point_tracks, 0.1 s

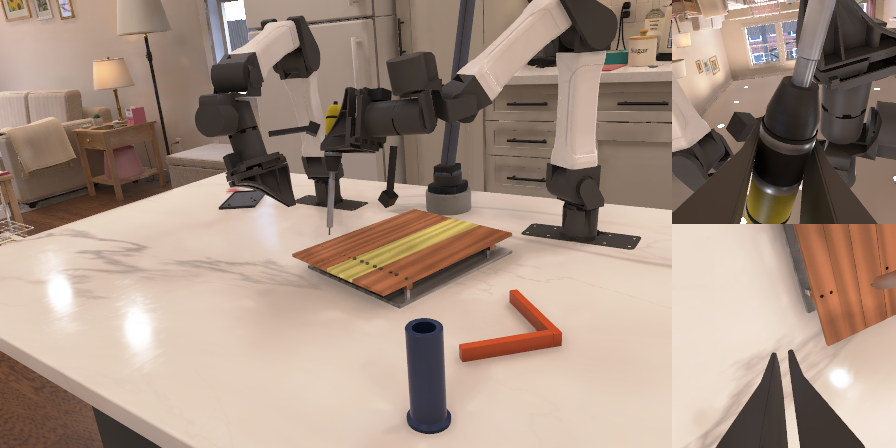R -86 -45 1069, 32 95 8, 46 -8 -88, 8. L -7 -134 1010, -77 -5 64, -64 -2 -77, 31. Camera 411, -10 -94 -32
0: (268.2, 137.8, 1.059)
1: (286.2, 200.0, 1.081)
2: (292.0, 198.3, 1.056)
10: (387.0, 144.5, 0.933)
11: (321.5, 145.2, 0.990)
12: (340.2, 148.8, 1.030)

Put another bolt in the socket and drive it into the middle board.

0: (284.6, 148.9, 1.049)
1: (302.0, 212.0, 1.064)
2: (308.6, 209.8, 1.040)
10: (393.5, 148.5, 0.902)
11: (323.3, 150.4, 0.952)
12: (339.0, 149.3, 0.989)
